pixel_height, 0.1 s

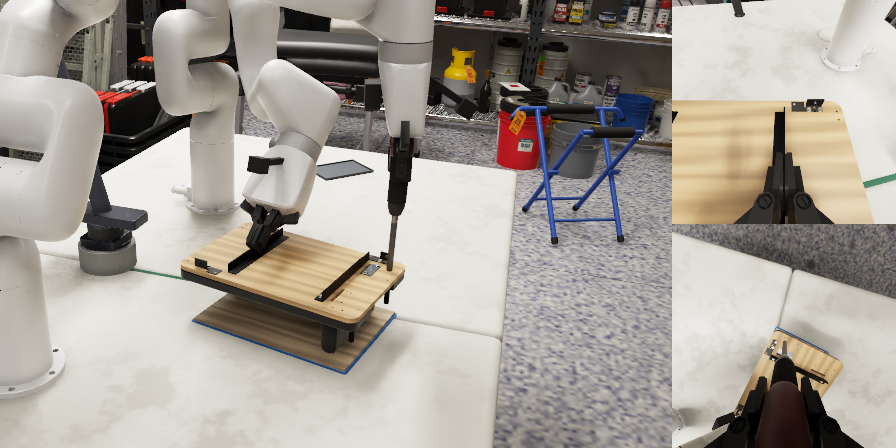R 113 331 992, 4 100 0, 0 0 -100, 33. L -99 483 1031, -33 70 -63, -89 -1 45, 1. Camera 610, 2 40 91, 100 -5 0

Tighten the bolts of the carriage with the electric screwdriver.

R399159280501500501467 L259235126500499500499
